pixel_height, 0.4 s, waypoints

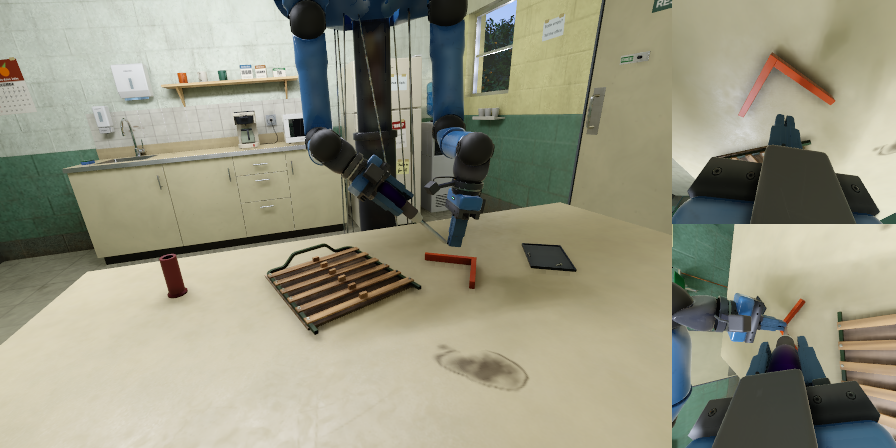R 138 216 725, 76 64 -15, -62 62 -49, 38. L 269 325 729, -16 99 0, -1 0 -100, 2. Base. Camera 412, -3 33 94, 100 8 0

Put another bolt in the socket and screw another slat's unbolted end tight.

R401202197500500500491 L453239088500500500498 B500500500
